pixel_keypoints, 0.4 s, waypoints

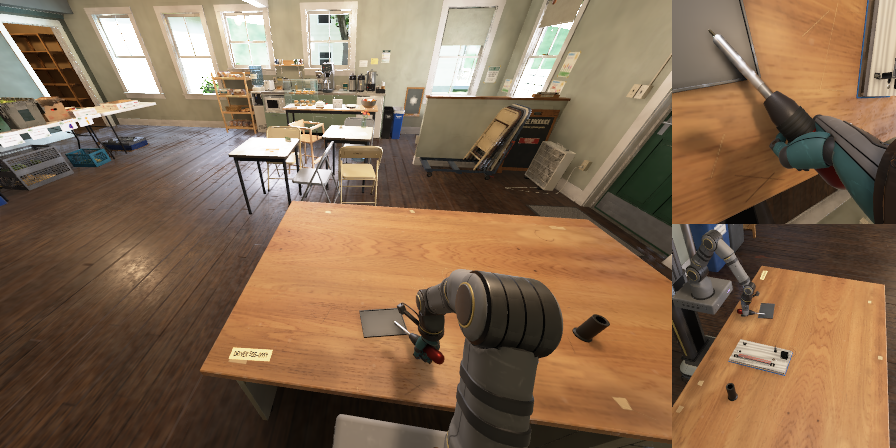R 237 404 641, -44 90 0, 76 37 53, 0, tips 31 55 85, 17 30 60, 4 29 59. Base. Camera 732, 0 -80 -59

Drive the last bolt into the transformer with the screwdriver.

R593641529572695530576696529t497506496i502507485m500510487 B500500500
